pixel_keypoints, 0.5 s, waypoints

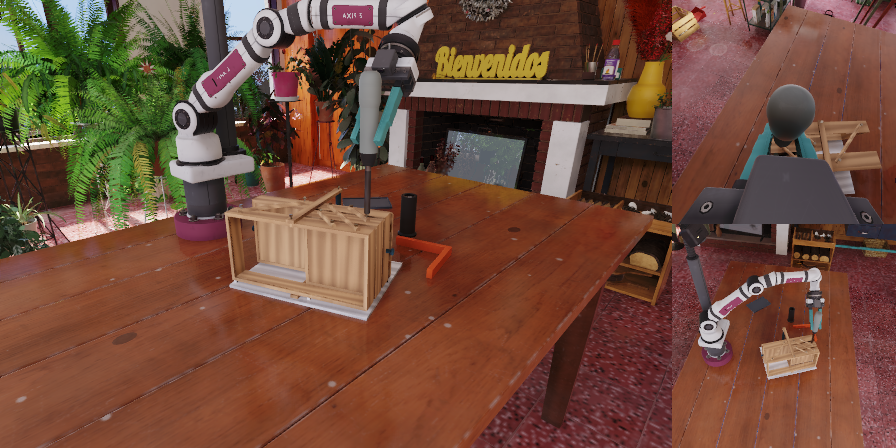R 51 -139 634, -33 91 -23, -86 -19 48, 29. Camera 395, -1 -93 -36

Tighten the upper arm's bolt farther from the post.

R551279499534373510522371488
